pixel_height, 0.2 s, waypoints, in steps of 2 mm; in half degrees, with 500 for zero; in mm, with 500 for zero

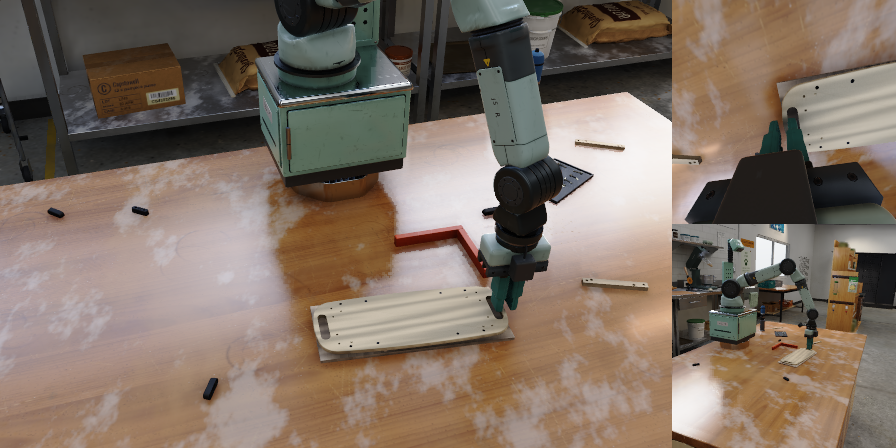R 273 750 815, 0 100 0, -99 0 -16, 13. Camera 1541, 0 59 81, 100 0 0

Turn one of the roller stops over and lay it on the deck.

R515291403500493500509
